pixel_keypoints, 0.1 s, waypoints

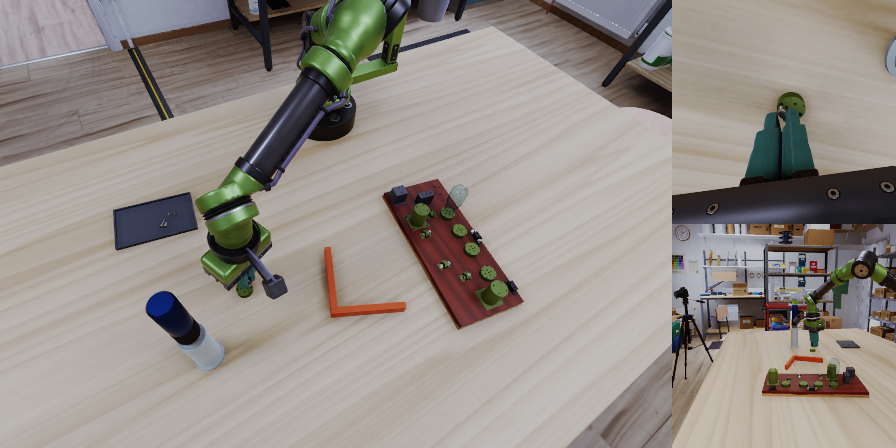R -158 91 591, -14 50 85, -58 66 -49, 6. Camera 588, 7 -56 -83

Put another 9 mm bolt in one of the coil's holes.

R400529496412570495403584499
